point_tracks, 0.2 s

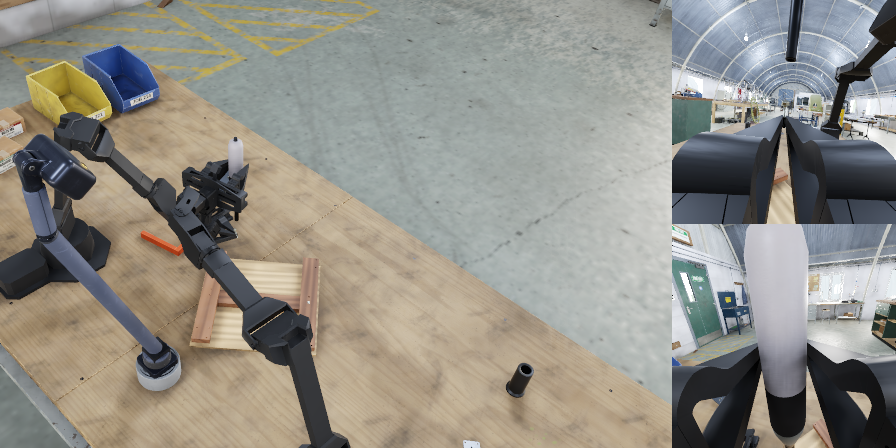R -212 -126 1403, 48 -57 67, 87 39 -29, 32. L -246 29 1545, 81 24 -54, -58 48 -65, 2. Camera 1339, 10 -72 -69
0: (204.7, 195.1, 1.323)
1: (228.4, 161.1, 1.411)
2: (248.2, 169.8, 1.396)
10: (198.4, 222.7, 1.610)
11: (229.7, 237.1, 1.538)
12: (235.9, 232.6, 1.552)

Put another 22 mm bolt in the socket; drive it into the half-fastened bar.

0: (204.8, 195.5, 1.324)
1: (230.3, 162.4, 1.410)
2: (246.3, 169.4, 1.398)
10: (199.5, 221.7, 1.605)
11: (231.2, 235.9, 1.534)
12: (236.9, 231.8, 1.547)
